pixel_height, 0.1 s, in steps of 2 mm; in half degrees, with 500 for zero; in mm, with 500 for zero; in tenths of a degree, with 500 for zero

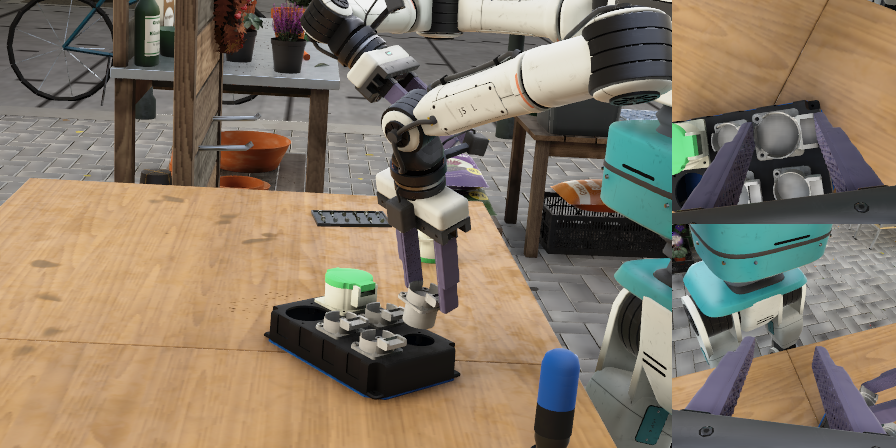R 187 309 1565, 74 58 -34, -41 0 -91, 60. L 153 482 1398, 18 93 33, 60 16 -79, 61. Base. Camera 1363, 2 27 96, 100 -6 0

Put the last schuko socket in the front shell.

R454136527500500500500 L429298434500500500490 B500500500
